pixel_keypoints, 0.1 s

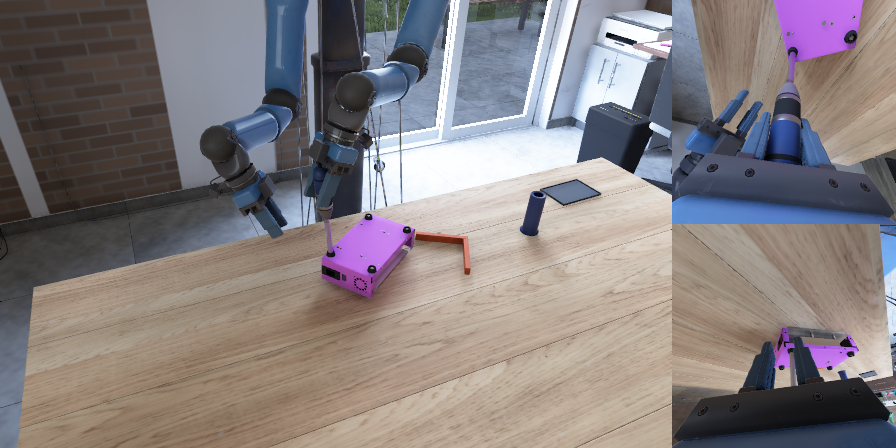R -130 7 1143, 49 76 43, 15 -55 82, 28. L -39 -57 1064, -34 88 33, 54 47 -70, 38. Base. Camera 1547, 0 -83 -56

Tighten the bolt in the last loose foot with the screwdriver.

R411439500438512500444494500 L503374520488459514476446509 B500500500
